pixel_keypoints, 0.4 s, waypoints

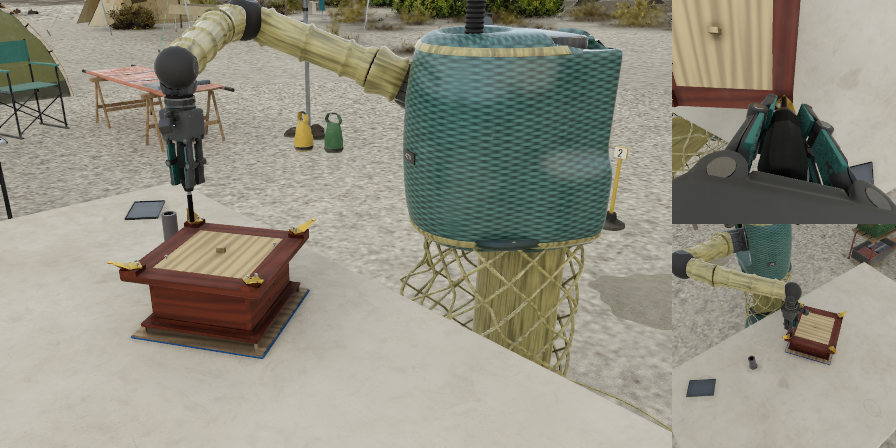R -324 -104 1351, 1 93 36, -87 -17 47, 29. Base. Camera 661, -1 -93 -37

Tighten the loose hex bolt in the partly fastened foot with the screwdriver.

R345340497355423503348420493 B500500500
